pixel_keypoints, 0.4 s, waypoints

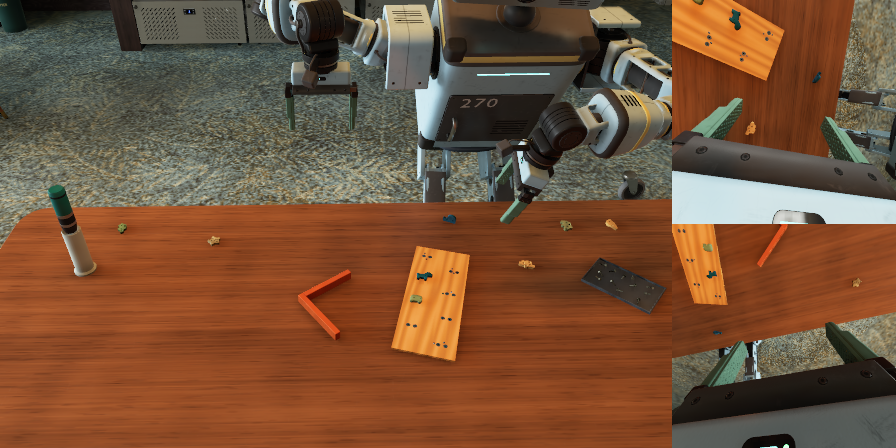R -28 -206 1173, 0 78 63, -100 1 -1, 110. L 364 -56 1244, -32 62 72, 11 -73 67, 110. Base. Camera 893, 0 -78 -63

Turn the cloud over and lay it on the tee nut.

R484265500517349497453351499 L715415486704460482700514474
